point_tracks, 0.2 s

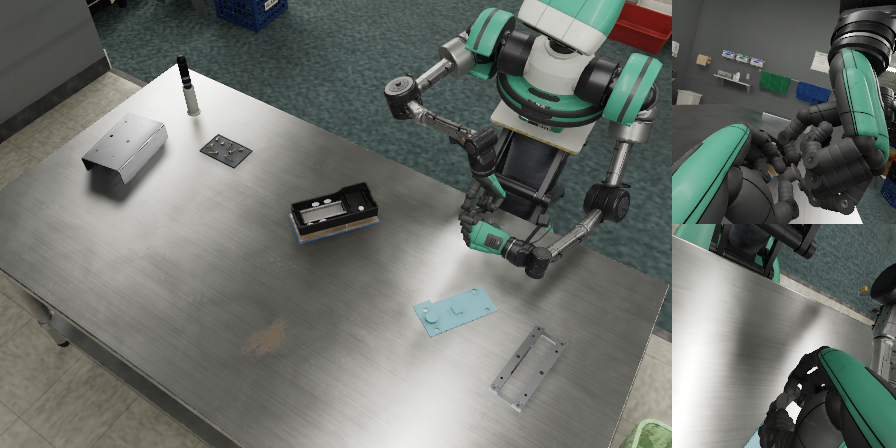R 362 -25 1556, -33 88 34, 80 8 59, 8, tips 17 30 106, 18 64 107, 7 44 68, -10 41 61, -21 40 55. L 353 -20 1567, -28 -43 86, 90 19 38, 2, tips 18 -35 106, 19 -59 108, 6 -44 67, -10 -41 59, -21 -40 54. Base. Camera 1349, -1 -63 -77
0: (490.7, 172.1, 1.515)
1: (468.2, 213.0, 1.547)
2: (475.3, 213.9, 1.564)
3: (0.017, 0.030, 0.106)
4: (0.018, 0.064, 0.107)
5: (0.007, 0.044, 0.068)
6: (-0.010, 0.041, 0.061)
7: (-0.021, 0.040, 0.055)
10: (490.3, 235.5, 1.464)
11: (471.0, 216.2, 1.572)
12: (464.4, 214.7, 1.563)
13: (0.018, -0.035, 0.106)
14: (0.019, -0.059, 0.108)
15: (0.006, -0.044, 0.067)
16: (-0.010, -0.041, 0.059)
17: (-0.021, -0.040, 0.054)
base: (0.000, 0.000, 0.000)

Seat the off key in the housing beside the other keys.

0: (490.9, 171.9, 1.515)
1: (468.5, 212.9, 1.548)
2: (475.1, 213.7, 1.563)
3: (0.018, 0.032, 0.106)
4: (0.018, 0.062, 0.107)
10: (490.3, 235.4, 1.464)
11: (470.8, 216.1, 1.571)
12: (464.6, 214.6, 1.564)
13: (0.018, -0.039, 0.104)
14: (0.019, -0.056, 0.107)
17: (-0.021, -0.040, 0.055)
